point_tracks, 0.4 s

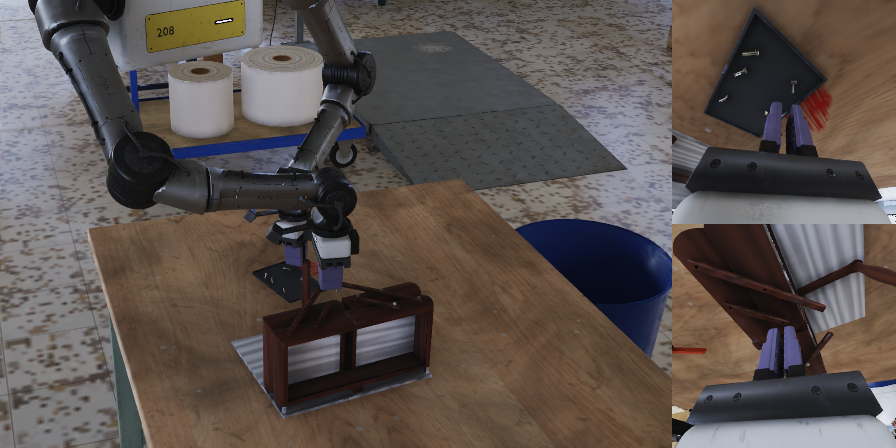R -10 101 1875, -2 89 46, -18 -46 87, 6. L -87 74 2292, 1 89 45, 41 -42 81, 10. Base. Camera 1174, 2 -89 -46
0: (330.5, 219.8, 1.820)
1: (330.8, 283.0, 1.864)
2: (328.2, 275.6, 1.887)
10: (293.7, 207.4, 2.238)
11: (298.3, 253.6, 2.305)
12: (292.2, 259.7, 2.280)
base: (0.000, 0.000, 0.000)

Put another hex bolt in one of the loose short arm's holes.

0: (330.4, 219.8, 1.820)
1: (330.4, 282.2, 1.867)
2: (328.4, 276.5, 1.884)
10: (296.4, 205.9, 2.244)
11: (298.1, 251.3, 2.313)
12: (294.2, 257.8, 2.287)
